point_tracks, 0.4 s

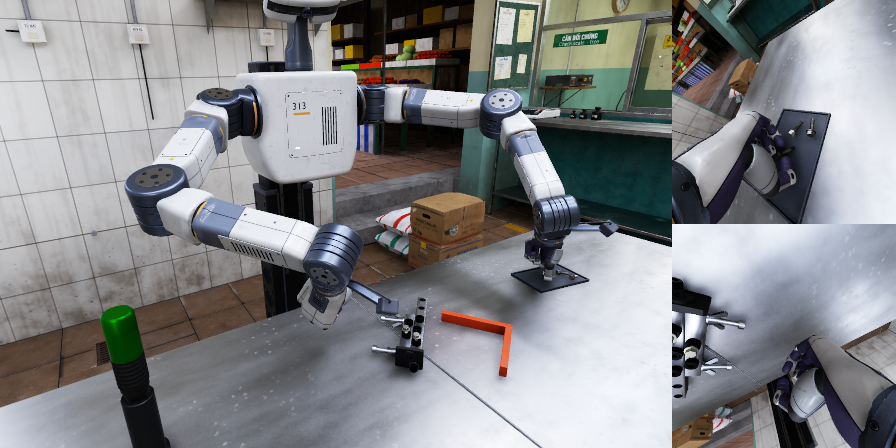R 12 147 760, 31 4 95, -54 83 14, 1, tips 18 35 106, 18 59 108, 7 43 74, -10 40 66, -21 39 60. L 513 129 975, 3 94 35, -39 33 -86, 7, tips 17 -31 106, 18 -63 108, 6 -43 74, -10 -41 65, -21 -39 59. Camera 474, -2 -94 -35
0: (319.5, 311.0, 0.646)
1: (344.1, 296.0, 0.759)
2: (338.2, 304.8, 0.762)
3: (0.018, 0.035, 0.106)
4: (0.018, 0.059, 0.108)
5: (0.007, 0.043, 0.074)
6: (-0.010, 0.040, 0.066)
7: (-0.021, 0.039, 0.060)
10: (553.0, 230.1, 0.933)
11: (545.4, 278.3, 0.963)
12: (544.8, 273.4, 0.987)
13: (0.017, -0.031, 0.106)
14: (0.018, -0.063, 0.108)
15: (0.006, -0.043, 0.074)
16: (-0.010, -0.041, 0.065)
17: (-0.021, -0.039, 0.059)

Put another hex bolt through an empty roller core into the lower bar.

0: (319.5, 310.9, 0.646)
1: (344.1, 295.9, 0.759)
2: (338.2, 304.7, 0.762)
3: (0.017, 0.035, 0.106)
6: (-0.010, 0.040, 0.065)
7: (-0.021, 0.039, 0.059)
10: (552.8, 231.1, 0.934)
11: (545.3, 279.3, 0.965)
12: (544.6, 274.4, 0.988)
14: (0.017, -0.063, 0.107)
15: (0.006, -0.044, 0.074)
